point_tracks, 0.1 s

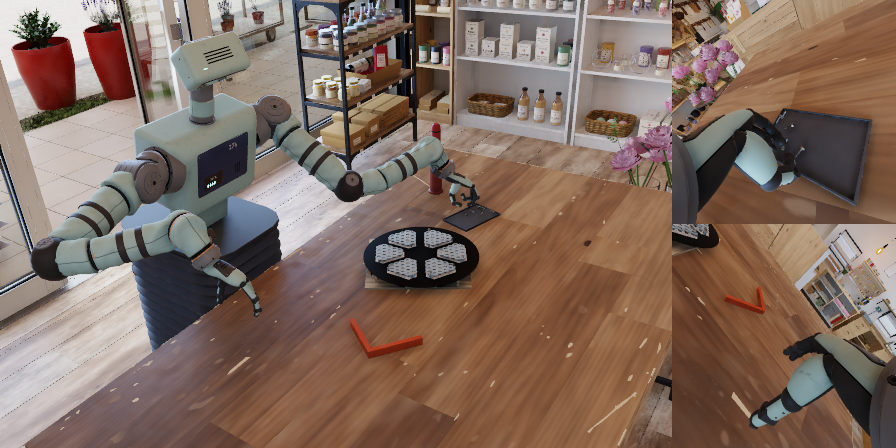R -212 176 1497, 8 87 48, 89 15 -42, 81, tips 13 -11 103, 18 87 105, 3 89 105. L 389 -50 2084, 5 97 23, -100 6 -3, 6, tips 14 -26 90, 15 -53 91, 5 -37 62. Base. Camera 1007, -7 -87 -48
0: (229.6, 257.0, 1.440)
1: (218.8, 299.3, 1.518)
2: (257.4, 308.6, 1.476)
3: (0.013, -0.011, 0.103)
4: (0.018, 0.087, 0.105)
5: (0.003, 0.089, 0.105)
10: (462.9, 167.2, 2.056)
11: (459.1, 206.6, 2.083)
12: (467.6, 206.1, 2.084)
13: (0.014, -0.026, 0.090)
14: (0.015, -0.053, 0.091)
15: (0.005, -0.037, 0.062)
base: (0.000, 0.000, 0.000)

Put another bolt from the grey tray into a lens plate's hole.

4: (0.018, 0.089, 0.104)
10: (463.6, 168.7, 2.054)
11: (459.5, 208.1, 2.082)
12: (468.1, 207.6, 2.083)
13: (0.015, -0.026, 0.090)
